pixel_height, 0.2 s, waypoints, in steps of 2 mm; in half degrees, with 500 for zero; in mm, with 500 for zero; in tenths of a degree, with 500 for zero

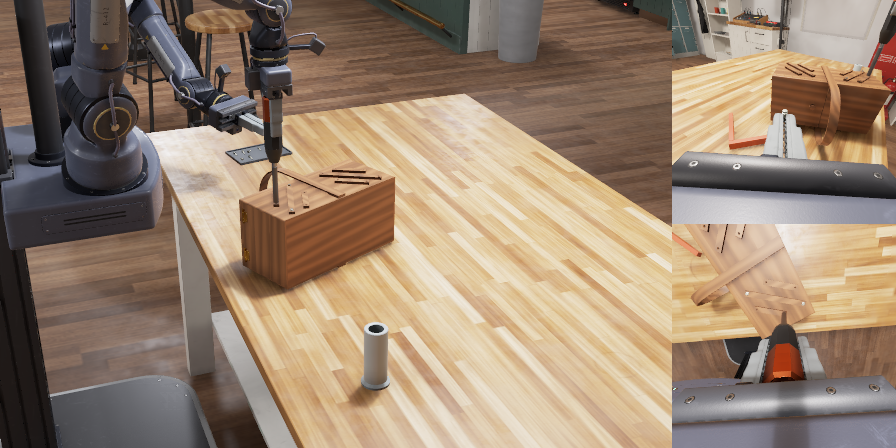R -120 600 1649, 1 100 0, 34 0 -94, 32. L -170 736 2007, 75 17 -64, -65 0 -76, 2. Base. Camera 1673, 0 44 90, 100 1 0

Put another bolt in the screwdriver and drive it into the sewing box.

R272127535501500500469 L262128468500500500498 B500500500
